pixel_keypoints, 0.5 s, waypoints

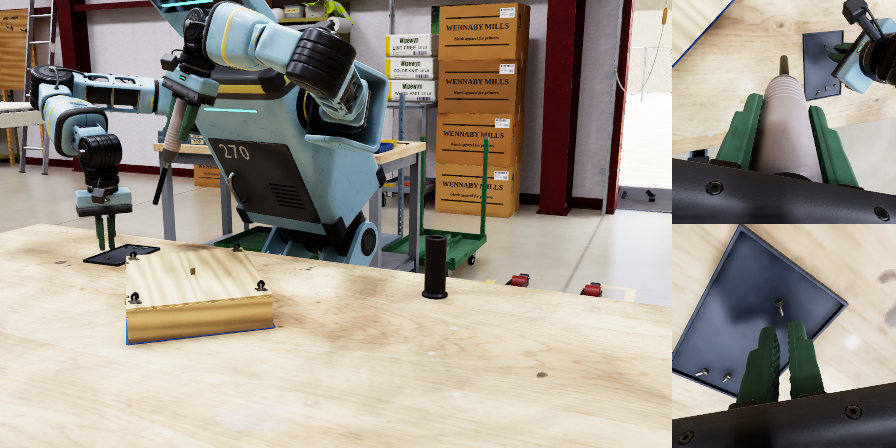R -507 44 1495, -4 95 30, -90 10 -43, 9. L -320 -187 1360, -34 91 24, -73 -41 54, 33. Base. Camera 1168, -1 -97 -22

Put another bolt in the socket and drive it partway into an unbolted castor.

R268458499280534500264537498 L358274500338356494344362506 B500500500
